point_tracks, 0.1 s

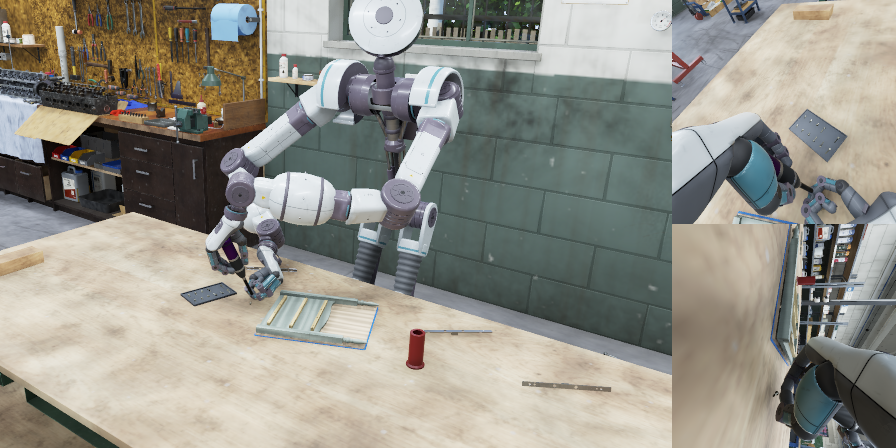R -261 225 1846, -59 70 -40, 68 16 -72, 0, tips 25 50 133, 28 65 135, 9 54 84. L -298 118 1773, 32 77 56, 88 -45 12, 24, tips 19 -30 152, 32 -74 154, 10 -75 155. Base. Camera 1608, 3 -94 -33
0: (274.8, 267.7, 1.894)
1: (248.2, 295.4, 1.853)
2: (252.0, 297.1, 1.839)
3: (0.025, 0.050, 0.133)
4: (0.028, 0.065, 0.135)
5: (0.009, 0.054, 0.084)
10: (216.6, 232.1, 1.706)
11: (240.7, 259.6, 1.776)
12: (227.2, 266.4, 1.770)
13: (0.019, -0.030, 0.152)
14: (0.032, -0.074, 0.154)
15: (0.010, -0.075, 0.155)
base: (0.000, 0.000, 0.000)

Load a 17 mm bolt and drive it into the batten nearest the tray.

0: (274.7, 267.6, 1.894)
1: (248.2, 295.4, 1.853)
2: (252.0, 297.0, 1.839)
3: (0.025, 0.052, 0.132)
4: (0.029, 0.064, 0.133)
5: (0.009, 0.054, 0.083)
10: (216.5, 231.9, 1.706)
11: (238.4, 260.4, 1.775)
12: (229.5, 265.0, 1.771)
13: (0.023, -0.065, 0.141)
14: (0.030, -0.055, 0.147)
15: (0.008, -0.055, 0.145)
